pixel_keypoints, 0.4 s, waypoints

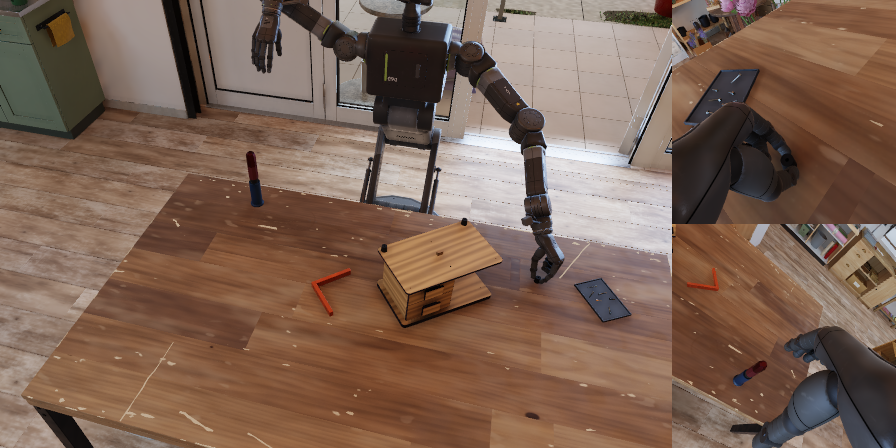R -201 -526 1755, 1 73 68, -26 66 -70, 96, tips 15 -12 123, 21 106 124, 4 106 125, -13 107 122, -28 104 102. L 629 166 1694, -29 86 41, -70 -49 52, 4, tips 15 -34 124, 16 -61 125, 7 -44 68, -9 -40 61, -21 -39 55. Base. Camera 2065, -1 -73 -69

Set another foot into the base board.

R434201500443244500431268500t500500500 L719526498699573497703577499t501495498i501505499m500500499r499498498l500500500 B499500500
